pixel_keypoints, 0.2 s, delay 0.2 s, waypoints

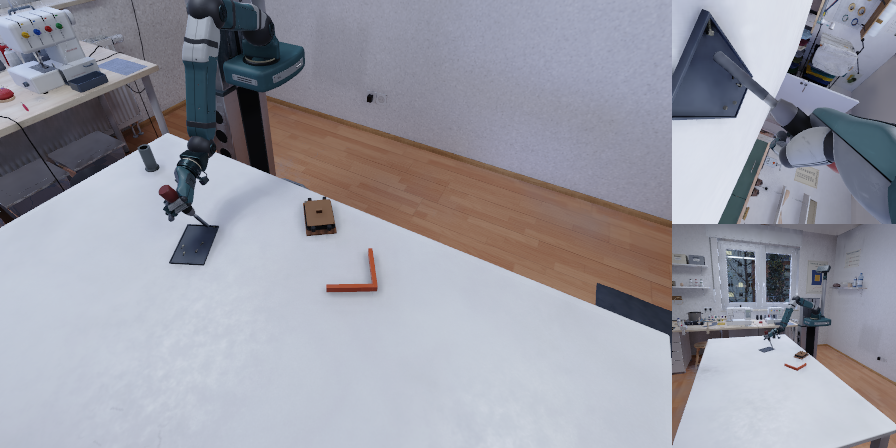R -468 -23 949, -72 67 -16, 59 48 -65, 0, tips 35 65 102, 20 39 66, 5 40 64. Base. Camera 780, 2 -70 -71

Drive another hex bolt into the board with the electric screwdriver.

R347447488320494522321500522t500501500i501509491m500508494 B501500500
